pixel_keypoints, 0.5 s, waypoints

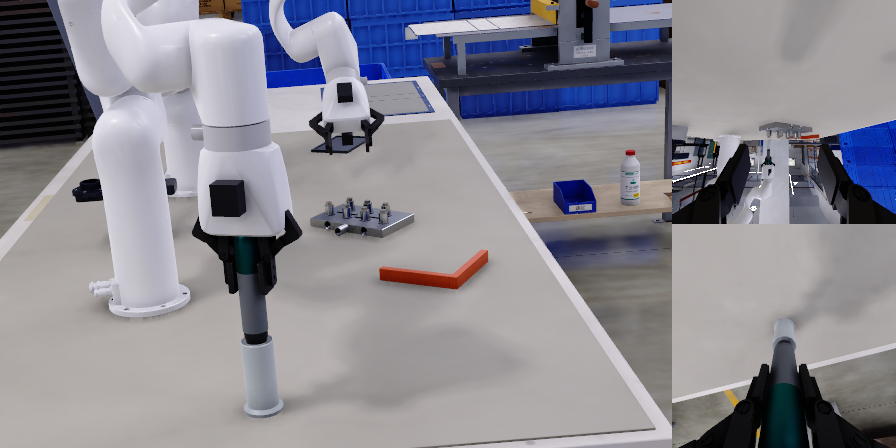R -100 54 1222, 7 96 29, 96 2 -28, 30. L 27 -170 2202, 6 84 -54, 100 -8 0, 70. Camera 588, -7 -95 -30

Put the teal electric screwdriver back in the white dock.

R404420500386567502442570497 L508312500
